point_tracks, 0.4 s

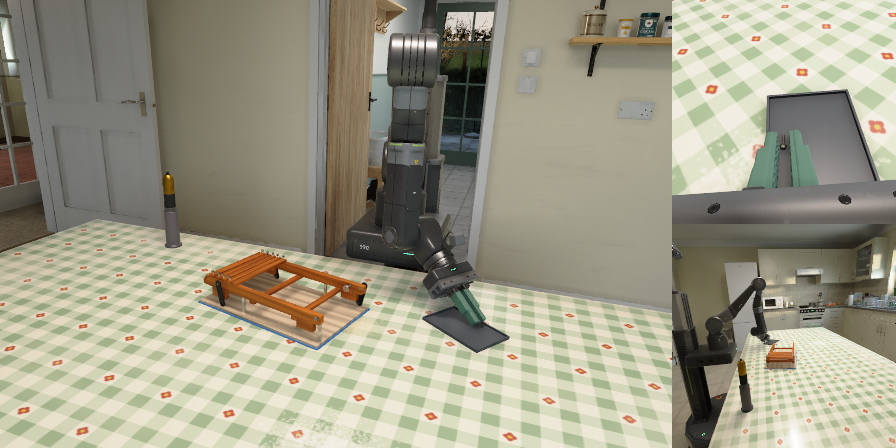R 289 194 995, 44 78 -45, -83 15 -54, 10. Base. Camera 504, 3 -95 -31
0: (443.5, 269.3, 1.049)
1: (479.7, 315.1, 1.003)
2: (469.9, 318.8, 0.987)
base: (0.000, 0.000, 0.000)

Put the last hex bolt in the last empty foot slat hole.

0: (445.6, 268.7, 1.049)
1: (481.0, 315.0, 1.002)
2: (470.8, 318.6, 0.986)
